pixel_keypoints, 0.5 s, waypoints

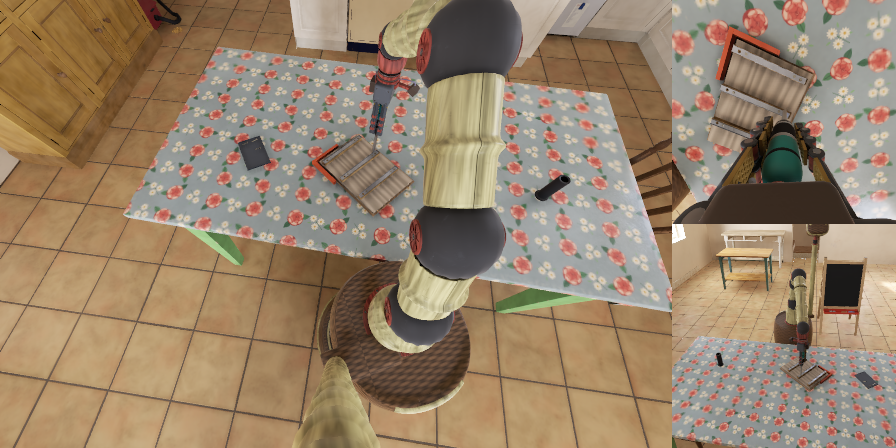R 147 -343 900, -1 41 91, 38 -84 38, 34. Base. Camera 1623, 0 -40 -92

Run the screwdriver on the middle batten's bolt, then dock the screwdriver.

R548308501542355508544349494 B500500500
